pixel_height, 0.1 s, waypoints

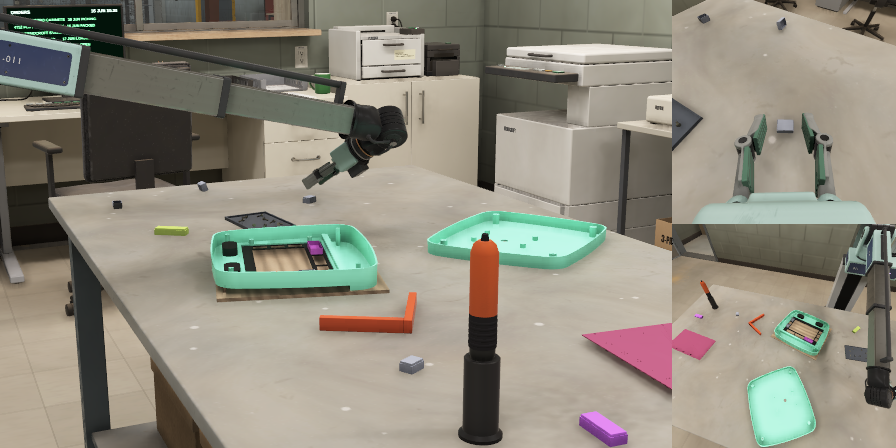R -51 418 2178, -71 57 41, 49 0 87, 46. Base. Camera 473, 0 23 97, 100 1 0

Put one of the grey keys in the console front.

R315179054500500499497
